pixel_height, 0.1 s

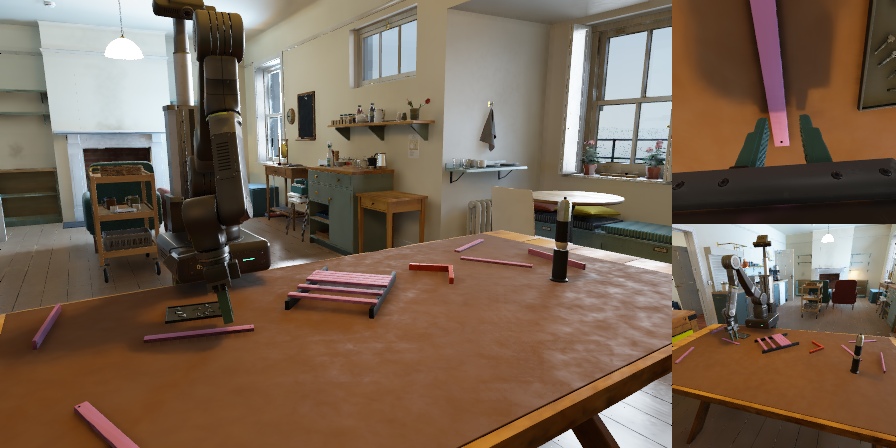R -240 376 949, 16 99 3, -24 1 97, 32. Base. Camera 415, 0 19 98, 100 1 0

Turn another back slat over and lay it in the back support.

R225313040500500499500 B500500500
